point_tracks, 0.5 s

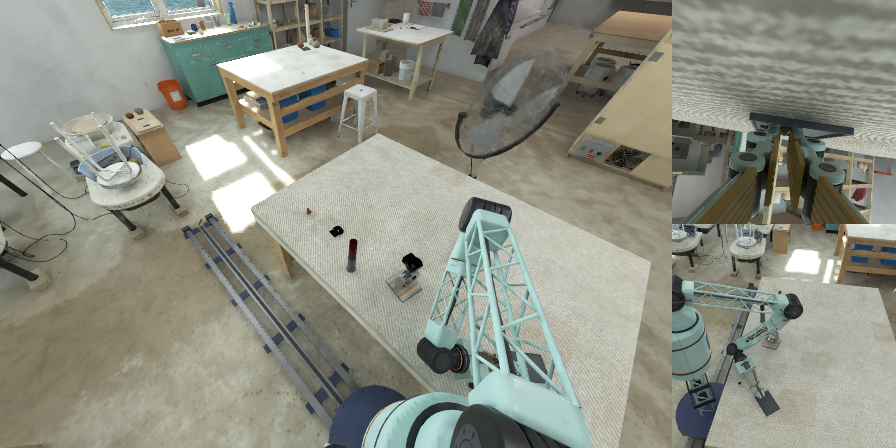R 642 520 853, 94 26 22, 6 -76 65, 8. Base. Head 12 50. Camera 1014, 0 -64 -77
0: (485.7, 362.0, 0.826)
1: (513.7, 371.0, 0.844)
2: (510.4, 361.9, 0.862)
base: (0.000, 0.000, 0.000)
head: (0.210, 0.874)

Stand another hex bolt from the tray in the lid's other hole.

0: (488.9, 360.0, 0.813)
1: (517.3, 369.0, 0.830)
2: (514.1, 360.3, 0.847)
